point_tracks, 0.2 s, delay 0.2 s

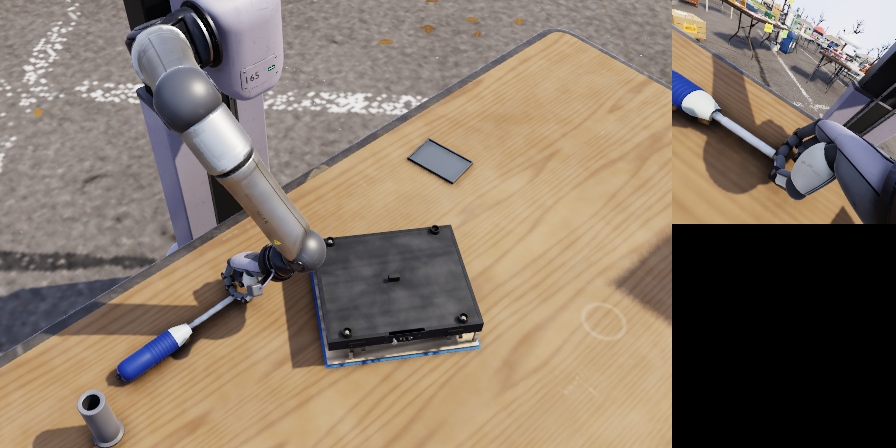R -175 127 1216, -29 79 54, -67 -57 47, 0, tips 15 33 90, 17 44 92, 6 37 56, -9 35 50. Base. Camera 1788, 1 -64 -77
0: (250.3, 242.8, 1.151)
1: (238.2, 299.3, 1.211)
2: (231.3, 292.2, 1.221)
3: (0.015, 0.033, 0.090)
4: (0.017, 0.044, 0.092)
5: (0.006, 0.037, 0.056)
6: (-0.009, 0.035, 0.050)
base: (0.000, 0.000, 0.000)

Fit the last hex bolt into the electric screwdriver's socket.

0: (250.1, 242.8, 1.151)
1: (238.0, 299.4, 1.211)
2: (231.1, 292.3, 1.221)
3: (0.016, 0.036, 0.089)
4: (0.017, 0.041, 0.090)
